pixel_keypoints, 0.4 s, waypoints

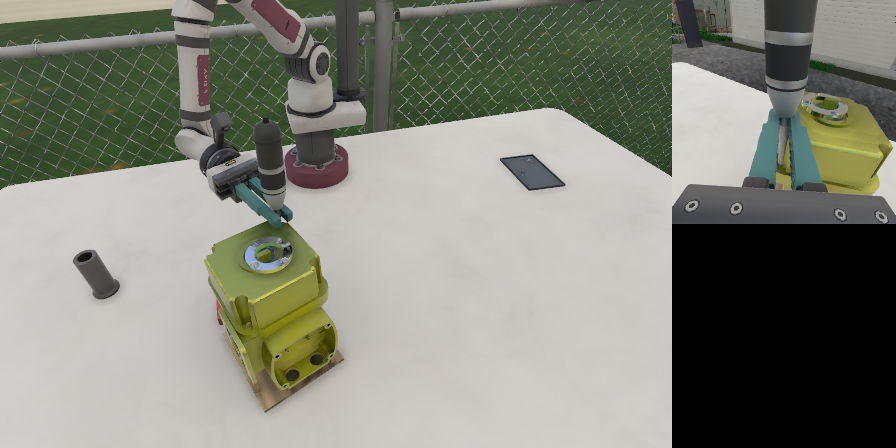R -84 -12 562, 68 57 -46, -73 46 -51, 10. Camera 561, -4 -76 -65

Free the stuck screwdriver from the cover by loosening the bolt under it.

R385438473448479499440490503
